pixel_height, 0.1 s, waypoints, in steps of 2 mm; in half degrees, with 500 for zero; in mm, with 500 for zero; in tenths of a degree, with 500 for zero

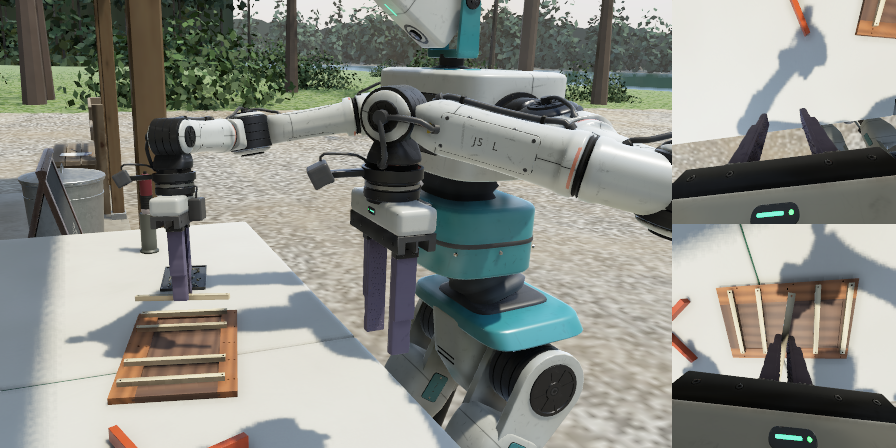R -250 389 982, 5 99 -10, 5 10 99, 10. L 67 319 690, 0 100 0, -37 0 93, 56. Base. Camera 1257, 1 26 97, 100 -2 0

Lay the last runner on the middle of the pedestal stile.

R177309418508483505490 L384330469500500500500 B500500500
